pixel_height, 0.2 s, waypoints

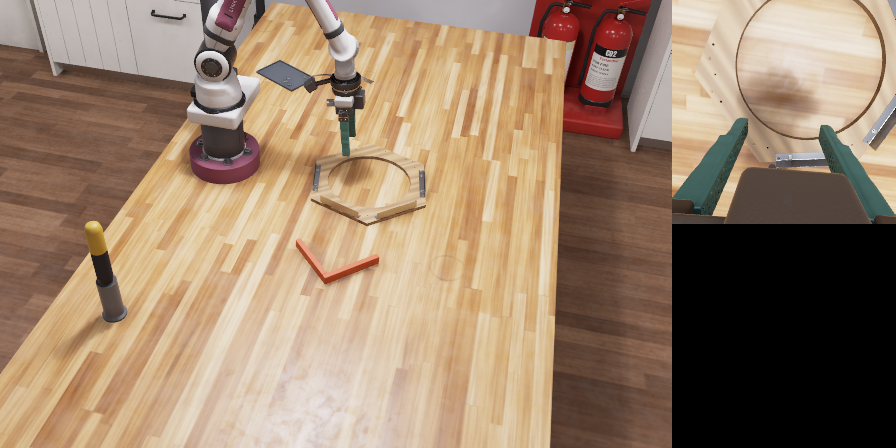R 52 1013 1437, 8 100 -2, -19 0 -98, 70. Camera 1107, 1 66 75, 100 -2 0

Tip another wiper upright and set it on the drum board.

R355130087502481502500
